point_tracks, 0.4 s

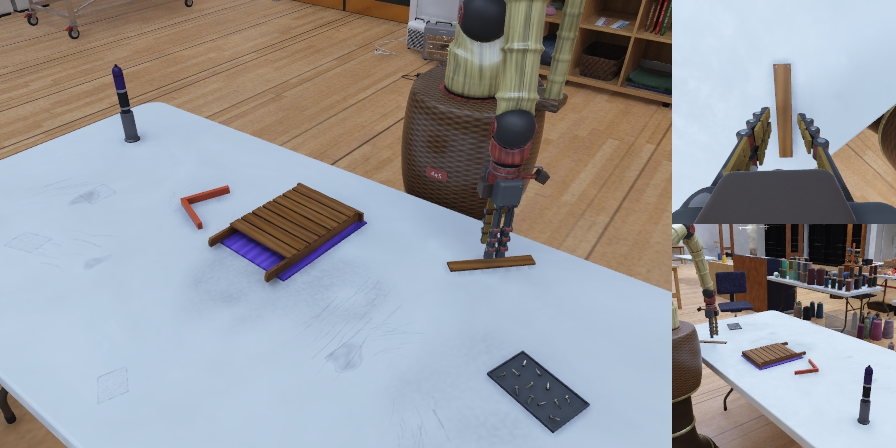R 341 41 1270, -1 82 57, -13 -57 81, 44. Base. Camera 828, 0 -82 -58
0: (498.9, 195.4, 1.202)
1: (494.8, 250.3, 1.244)
2: (484.7, 233.3, 1.296)
base: (0.000, 0.000, 0.000)

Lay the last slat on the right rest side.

0: (501.4, 195.6, 1.203)
1: (497.6, 250.4, 1.246)
2: (487.5, 233.2, 1.298)
